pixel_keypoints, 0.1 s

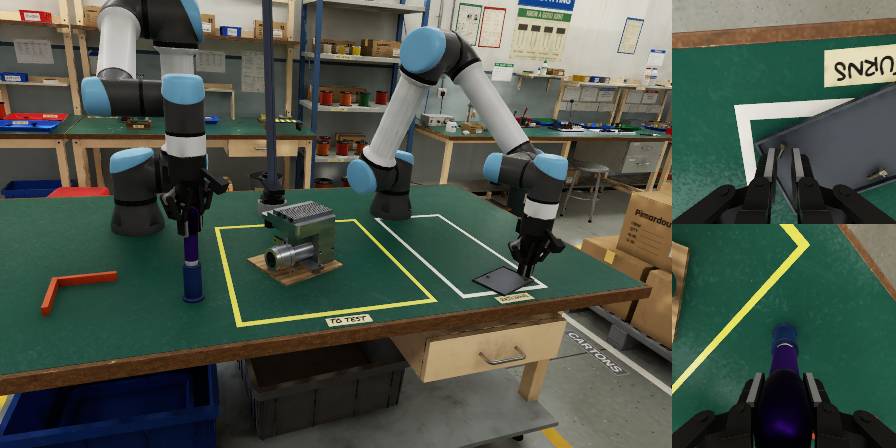R -307 -2 953, -7 93 36, -44 30 -85, 34. L 502 115 1193, -7 93 36, -96 4 -27, 12. Camera 544, 7 -93 -36

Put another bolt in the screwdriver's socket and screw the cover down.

R352415500358496486351500515 L697502501
